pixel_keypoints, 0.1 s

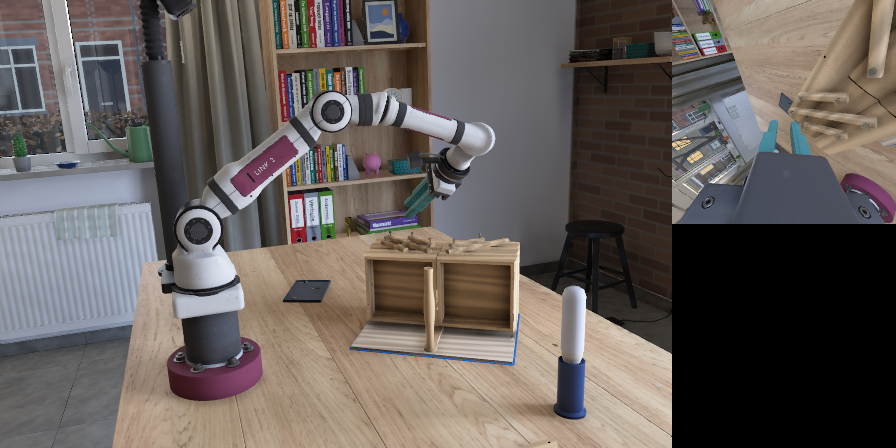R 160 -35 1278, -41 50 76, 0 84 -55, 18. Camera 523, -6 -97 -23

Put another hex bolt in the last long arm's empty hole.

R595422516564462511568483512
